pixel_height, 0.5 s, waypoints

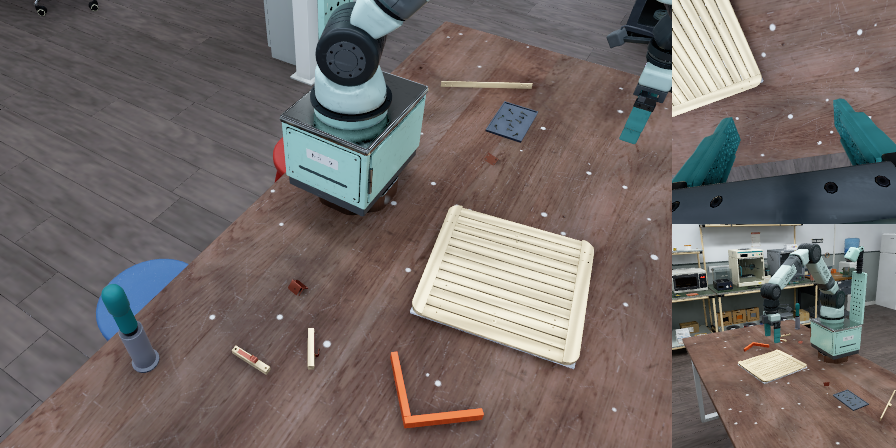R 549 616 832, 0 100 0, 54 0 84, 94. Camera 903, 0 73 68, 100 0 0

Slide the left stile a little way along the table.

R622120290501499503500
